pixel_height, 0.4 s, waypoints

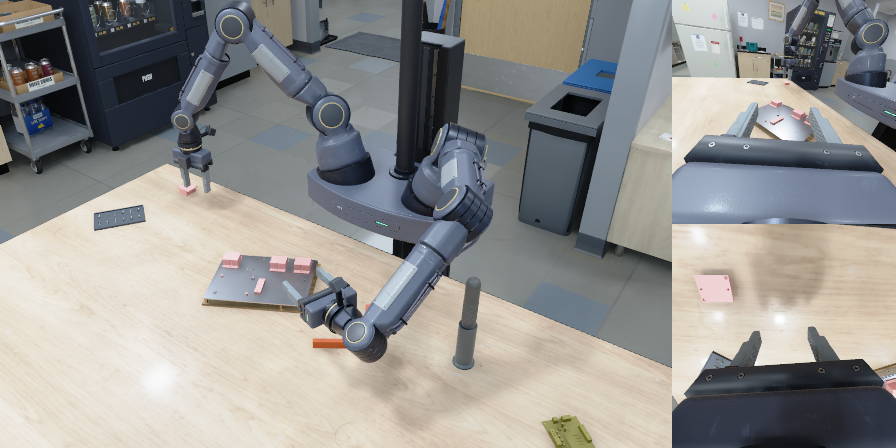R -435 921 1642, 1 100 -1, 88 -1 -48, 67. L -82 829 1055, -55 1 84, 84 0 55, 73. Base. Camera 1007, -1 54 84, 100 2 0

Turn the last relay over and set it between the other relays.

R187174080501508501504 L303280178 B500500500
